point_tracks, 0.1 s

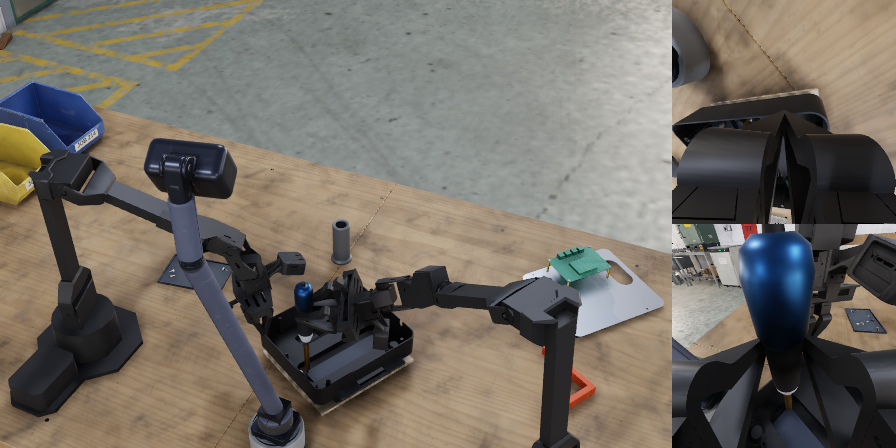R -59 163 1546, -93 22 28, 8 -63 77, 29. L -137 204 1632, 23 81 54, -34 -45 83, 0. Camera 1282, -2 -78 -63
0: (364.6, 299.9, 1.512)
1: (300.8, 322.4, 1.527)
2: (303.9, 303.1, 1.565)
10: (246.2, 280.4, 1.568)
11: (262.5, 326.0, 1.641)
12: (265.3, 331.8, 1.624)

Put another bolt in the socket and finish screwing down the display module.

0: (364.1, 300.6, 1.512)
1: (300.5, 322.2, 1.529)
2: (303.3, 304.8, 1.563)
10: (246.2, 280.4, 1.568)
11: (262.5, 326.0, 1.641)
12: (265.4, 331.8, 1.624)
